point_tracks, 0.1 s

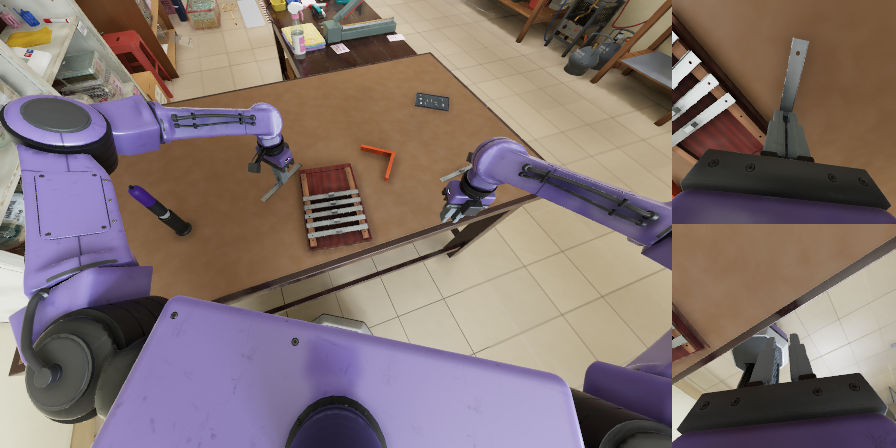R 307 -22 617, 0 48 88, 100 3 -2, 19. L -175 -149 734, -1 48 88, -83 -49 27, 7. Base. Camera 643, 0 -48 -88
0: (472.0, 188.0, 0.511)
1: (441.3, 214.8, 0.617)
2: (455.6, 215.3, 0.616)
10: (272.1, 148.2, 0.629)
11: (277.8, 175.0, 0.738)
12: (284.1, 178.6, 0.730)
base: (0.000, 0.000, 0.000)

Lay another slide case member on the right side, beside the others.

0: (472.0, 187.9, 0.511)
1: (441.2, 214.8, 0.617)
2: (455.6, 215.3, 0.616)
10: (297.8, 146.9, 0.630)
11: (301.4, 173.6, 0.739)
12: (304.4, 177.7, 0.731)
